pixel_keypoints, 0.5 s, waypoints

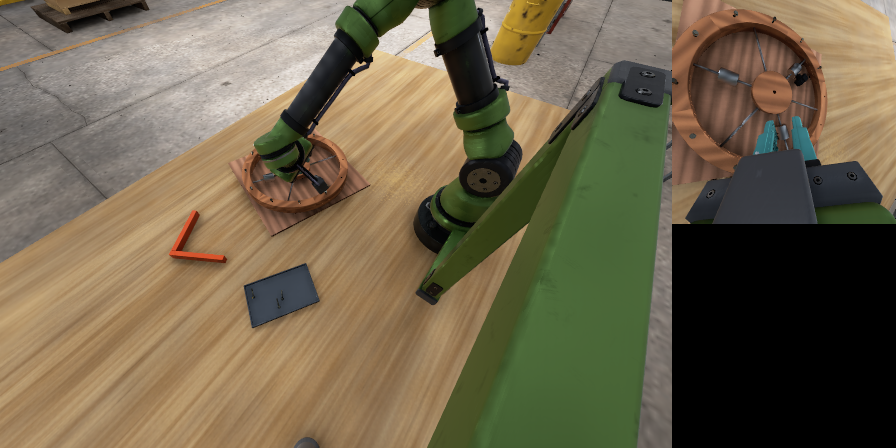R -91 -154 614, 3 -13 99, 54 -83 -13, 24. Camera 534, 0 -55 -83

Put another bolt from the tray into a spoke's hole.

R450441413459455431458427428
